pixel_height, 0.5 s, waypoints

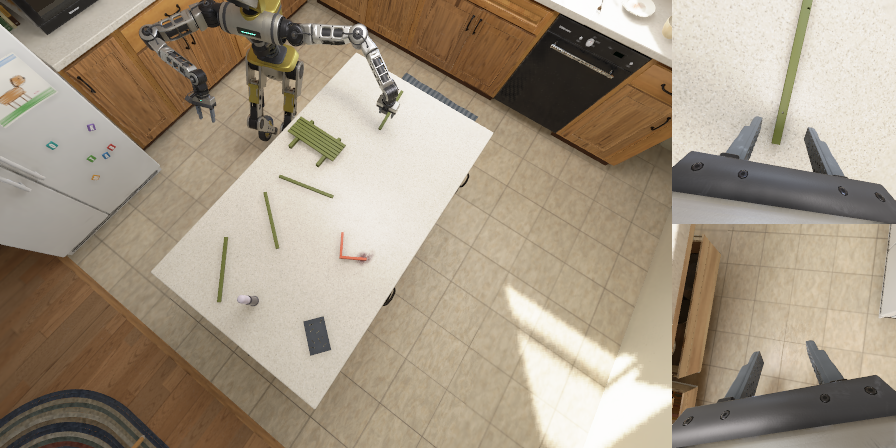R -637 1272 977, -11 91 -39, -96 0 27, 60. L 323 1274 1037, 13 97 23, 88 0 -48, 60. Base. Camera 1364, 3 95 30, 100 -4 0

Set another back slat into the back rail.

R206117093 L385115077500500500479 B500500500
